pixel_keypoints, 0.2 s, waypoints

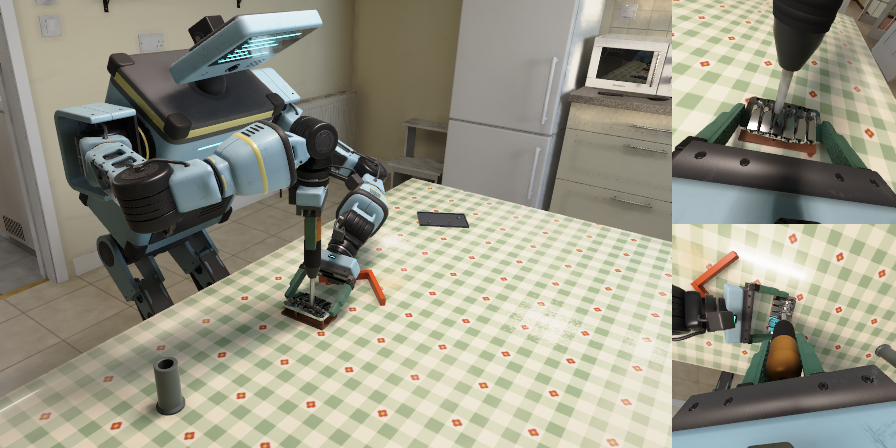R -47 30 1087, -3 91 41, -10 41 -91, 34. L -53 167 1168, -47 75 -46, -85 -24 48, 104. Base. Camera 1429, 3 -91 -41

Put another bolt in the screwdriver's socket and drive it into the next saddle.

R476440502476520487475526516 L501549500453601499497626502 B500500500
